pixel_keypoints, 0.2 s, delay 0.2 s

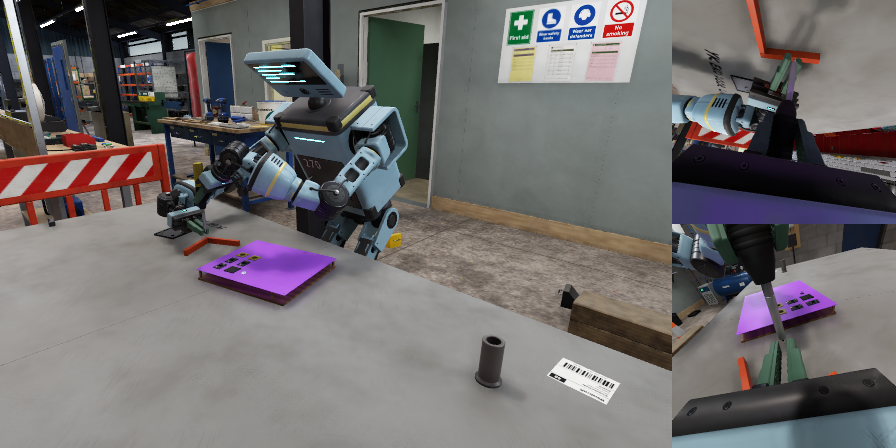R -437 22 1336, 76 43 -49, -62 25 -74, 9. L -426 -82 1291, -64 56 53, -45 29 -85, 30. Base. Camera 523, 0 -95 -32

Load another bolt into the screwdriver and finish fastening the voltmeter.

R340480511367501516356504510 L387423488366460496370457477 B500500500
